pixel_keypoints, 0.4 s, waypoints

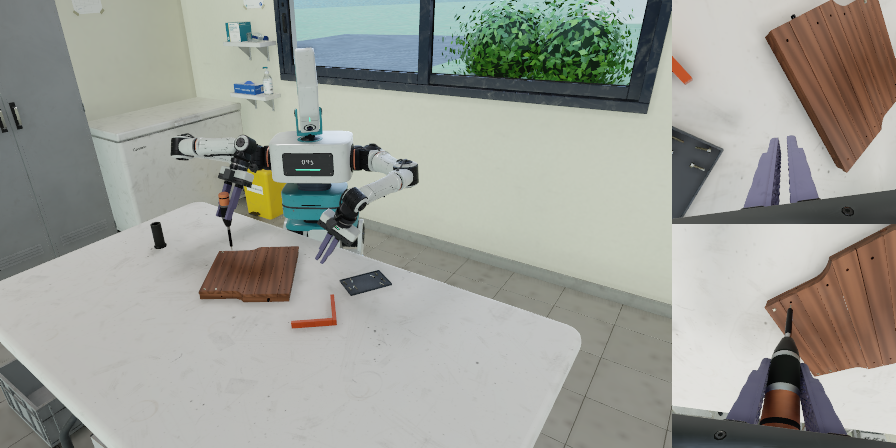R -393 -31 1684, -29 96 -1, 79 24 -57, 36. L -48 112 1595, -41 72 56, -80 -58 15, 10. Base. Camera 875, -4 -90 -44

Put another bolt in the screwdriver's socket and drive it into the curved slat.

R398436500386484494390486506 L505509498494551493502554497 B500500500
